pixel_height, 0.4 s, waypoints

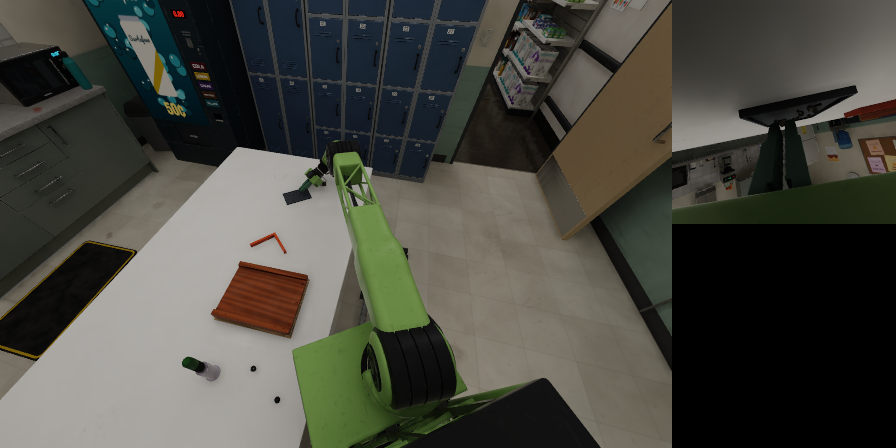R -209 946 1043, -72 54 -43, 51 0 -86, 6. Base. Head -19 50. Camera 964, 0 77 64, 100 0 0

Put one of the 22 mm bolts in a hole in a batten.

R298187045500500500494 E501500
